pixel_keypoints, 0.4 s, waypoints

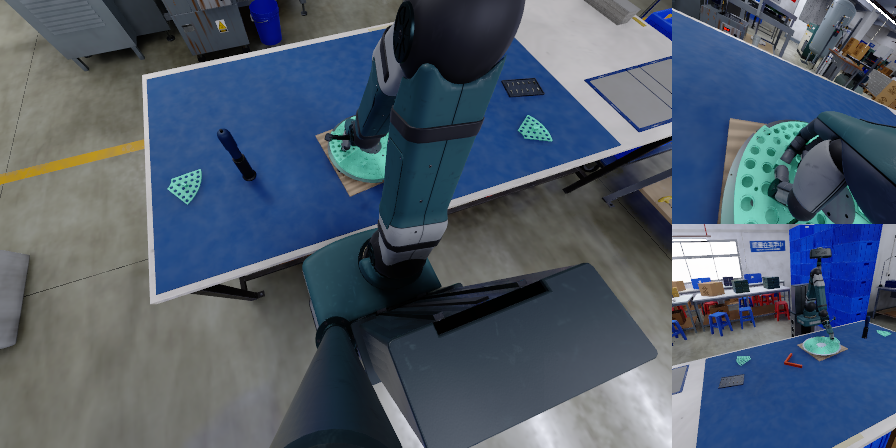R 27 -274 777, -24 29 93, 14 -94 32, 0, tips 18 38 106, 19 56 107, 6 45 63. Base. Camera 676, 0 -36 -93

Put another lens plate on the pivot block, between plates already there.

R518349518506389516507381516t501504498i500496498m500500500
